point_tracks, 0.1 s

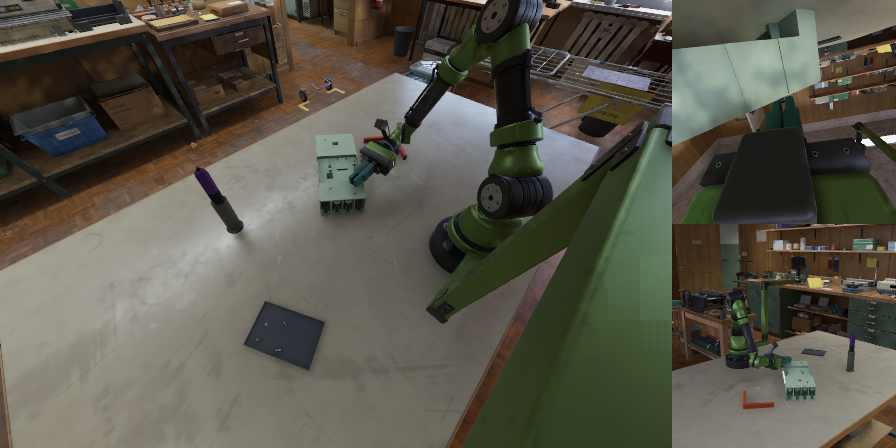R 54 -124 628, -69 69 -23, 70 56 -44, 6. Camera 536, 0 -58 -81
0: (381.8, 152.4, 0.655)
1: (350.9, 176.6, 0.633)
2: (357.8, 181.0, 0.622)

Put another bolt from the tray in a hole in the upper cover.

0: (381.3, 153.5, 0.657)
1: (351.3, 178.1, 0.634)
2: (356.6, 181.6, 0.625)
